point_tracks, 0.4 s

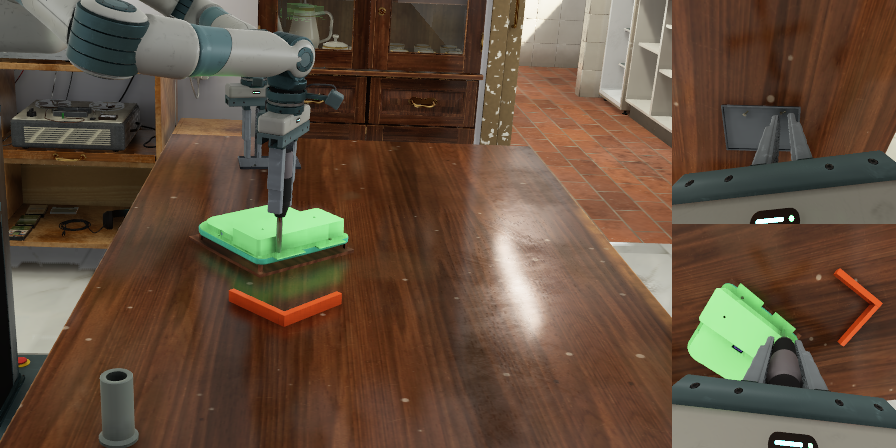R -98 -37 1681, -7 93 35, -32 31 -90, 35. L -201 -173 2322, -5 95 32, -95 6 -32, 15. Base. Camera 654, 4 -94 -33
0: (282.8, 135.2, 1.639)
1: (284.7, 197.1, 1.705)
2: (273.1, 206.2, 1.656)
10: (252.6, 102.4, 2.283)
11: (244.6, 151.7, 2.316)
12: (258.6, 151.2, 2.327)
base: (0.000, 0.000, 0.000)

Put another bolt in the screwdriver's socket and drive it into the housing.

0: (282.1, 138.0, 1.641)
1: (283.1, 200.4, 1.703)
2: (273.6, 208.0, 1.662)
10: (252.7, 102.5, 2.283)
11: (244.6, 151.8, 2.316)
12: (258.7, 151.2, 2.327)
